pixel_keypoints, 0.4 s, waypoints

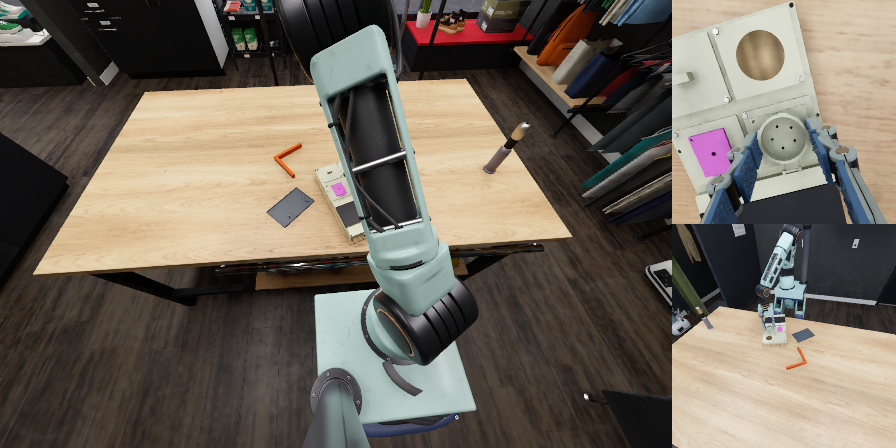R 83 -165 779, 1 50 86, 91 -35 20, 50. Base. Camera 1427, 0 -50 -87

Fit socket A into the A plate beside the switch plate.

R526389505515434505530425503 B500500500
